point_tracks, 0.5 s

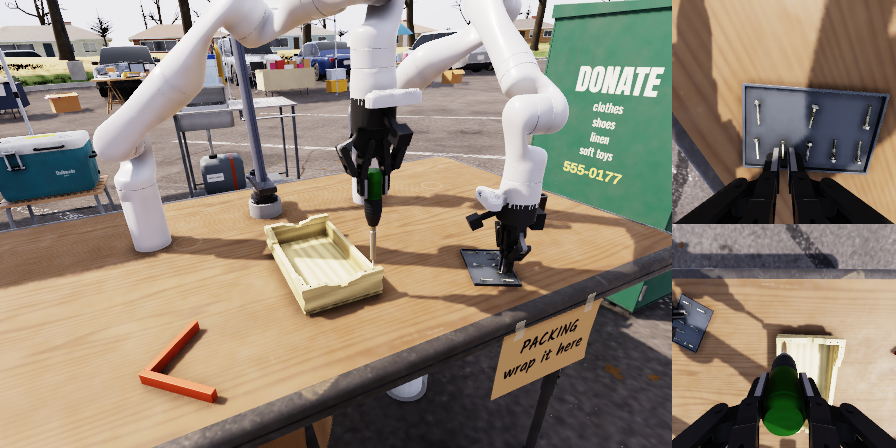R 67 -74 652, 5 90 44, -91 22 -36, 33. L 370 81 791, 4 90 43, 2 -43 90, 8. Camera 460, -4 -90 -43
0: (372.3, 112.4, 0.599)
1: (385.2, 179.1, 0.661)
2: (359.2, 184.4, 0.642)
10: (515.3, 209.7, 0.739)
11: (503.1, 257.1, 0.804)
12: (508.3, 263.9, 0.778)

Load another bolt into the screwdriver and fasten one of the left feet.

0: (372.1, 113.8, 0.600)
1: (377.1, 181.9, 0.656)
2: (367.1, 183.9, 0.649)
10: (515.0, 213.0, 0.741)
11: (502.8, 259.9, 0.806)
12: (508.2, 267.0, 0.780)
